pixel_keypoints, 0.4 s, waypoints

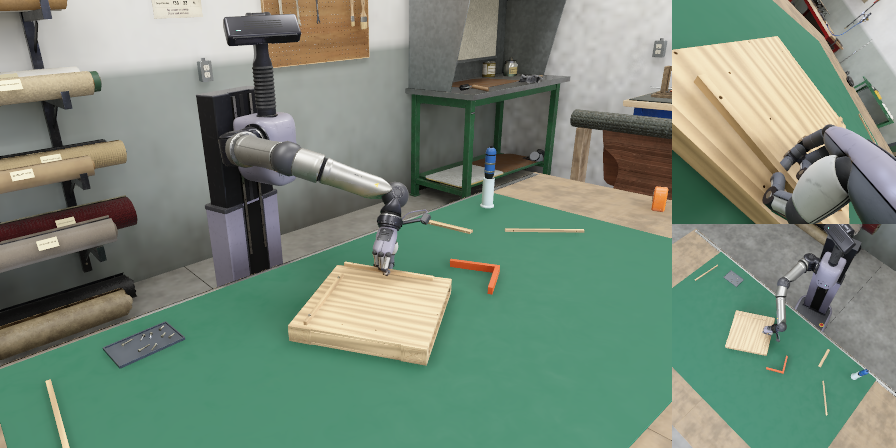R 131 126 1330, 4 93 37, -40 36 -84, 0, tips 15 31 90, 16 47 91, 5 37 53, -8 36 47. Base. Camera 654, -4 -93 -37

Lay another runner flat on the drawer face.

R552507499555570498552575498t501505498i501497498m500500500r500500500 B500500500
